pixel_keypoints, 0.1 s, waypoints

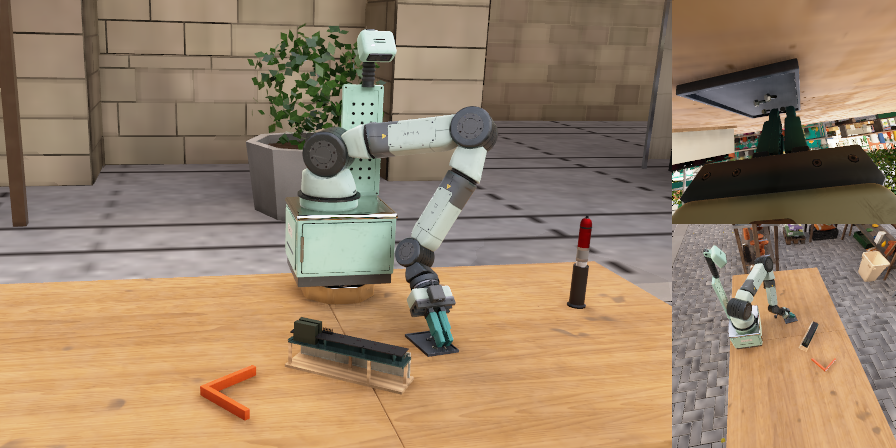R 240 257 1643, 23 81 -53, 94 -6 32, 9. Camera 693, 3 -96 -26

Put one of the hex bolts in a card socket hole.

R590601500599671499613669501
